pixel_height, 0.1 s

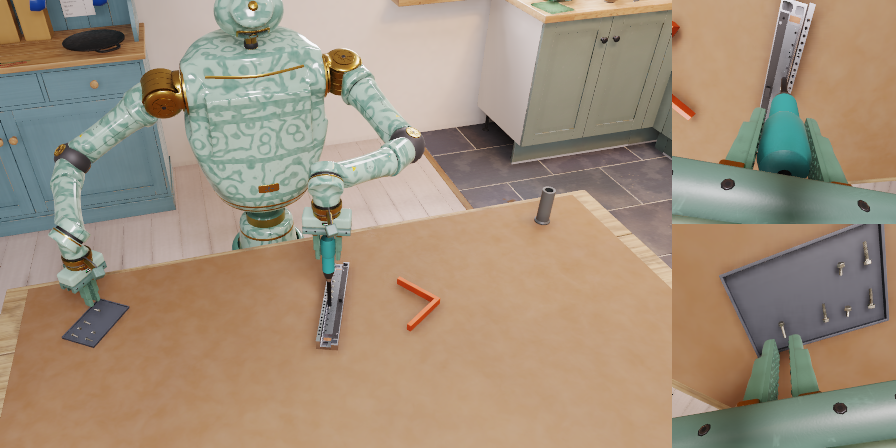R -644 1066 1125, 0 100 0, -42 0 -91, 12. L -32 911 1110, 0 100 0, -100 0 9, 37. Base. Camera 1108, -1 60 80, 100 1 0

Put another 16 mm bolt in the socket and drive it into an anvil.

R092300035500500500500 L328254192500500500490
